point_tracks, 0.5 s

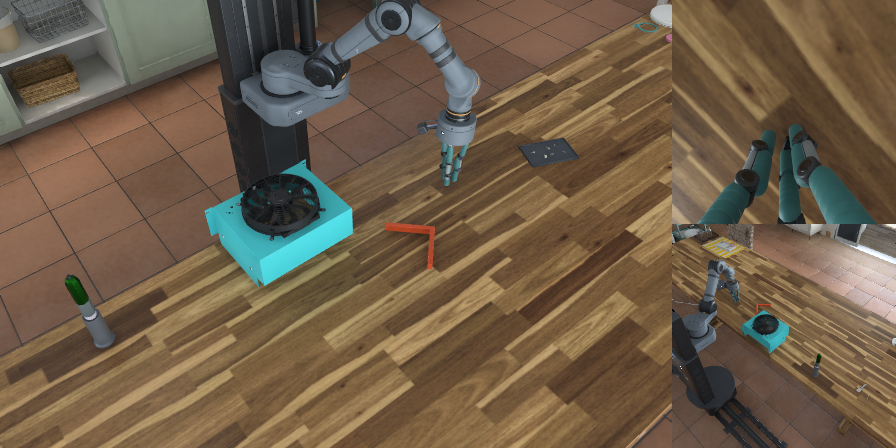R 317 -131 1726, 0 75 66, -62 -52 59, 19. Base. Camera 1205, -4 -69 -72
0: (452.7, 140.7, 1.647)
1: (452.4, 179.8, 1.714)
2: (442.4, 173.3, 1.737)
base: (0.000, 0.000, 0.000)

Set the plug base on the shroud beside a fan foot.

0: (458.2, 133.0, 1.702)
1: (451.8, 176.2, 1.717)
2: (443.7, 173.7, 1.738)
